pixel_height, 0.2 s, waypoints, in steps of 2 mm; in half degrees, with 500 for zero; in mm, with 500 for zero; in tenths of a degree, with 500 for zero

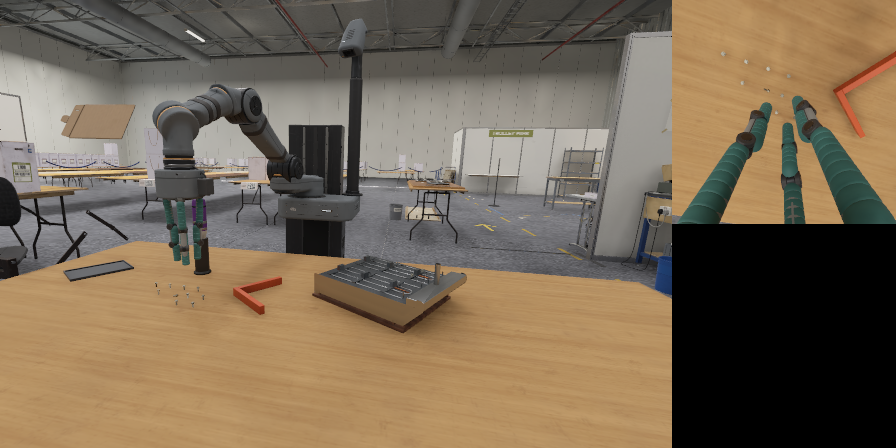R -342 222 715, 1 100 1, 65 -1 76, 34. Base. Camera 1086, 0 19 98, 100 -2 0

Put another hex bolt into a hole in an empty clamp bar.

R182264421500494500500 B500500500
